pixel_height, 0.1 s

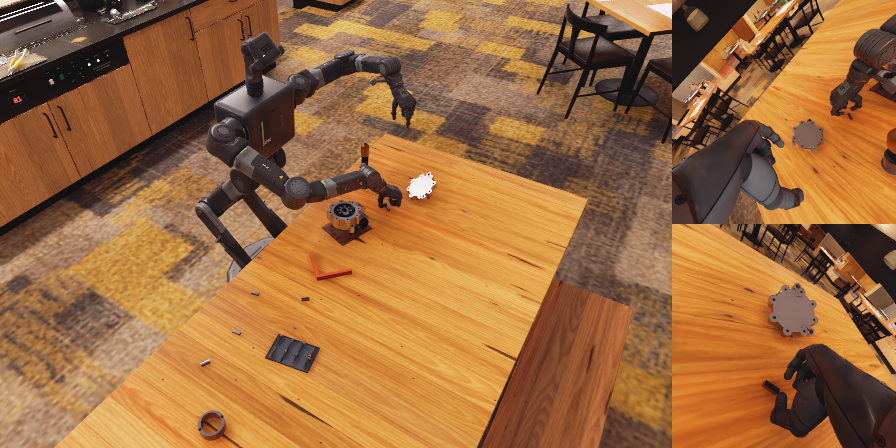R 197 1361 1588, 0 100 0, 94 0 34, 11, tips 17 29 106, 18 65 108, 6 43 74, -10 41 66, -22 39 60. L 250 1102 1831, 0 100 0, -60 0 80, 45, tips 15 -6 124, 15 -88 125, 6 -44 74, -10 -40 66, -21 -39 60. Base. Camera 1383, -1 67 74, 100 2 0

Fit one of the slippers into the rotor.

R389207017500500500501t500500500i500500500m500500500r500500500l500500500 L400120281500500500499t500500500i500500500m500500500l500500500
